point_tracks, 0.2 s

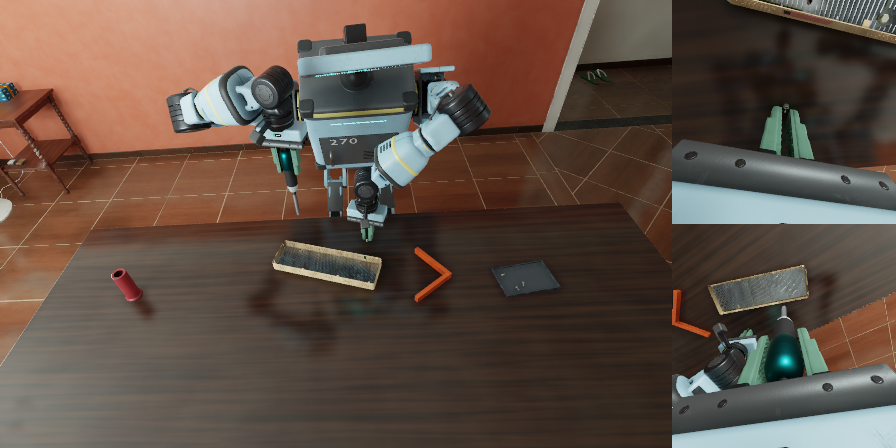R -117 -140 956, 8 72 69, -96 -13 25, 34. L 100 37 1208, 8 72 69, -94 -18 30, 8. Base. Camera 887, -8 -72 -69
0: (279.3, 123.5, 0.874)
1: (298.1, 167.9, 0.950)
2: (277.9, 165.9, 0.963)
10: (365.9, 206.2, 1.124)
11: (362.5, 233.8, 1.212)
12: (371.1, 235.5, 1.203)
base: (0.000, 0.000, 0.000)

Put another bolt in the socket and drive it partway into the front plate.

0: (279.2, 123.1, 0.873)
1: (295.4, 167.3, 0.951)
2: (280.5, 165.8, 0.961)
10: (366.0, 206.7, 1.126)
11: (362.4, 234.2, 1.213)
12: (371.3, 236.0, 1.205)
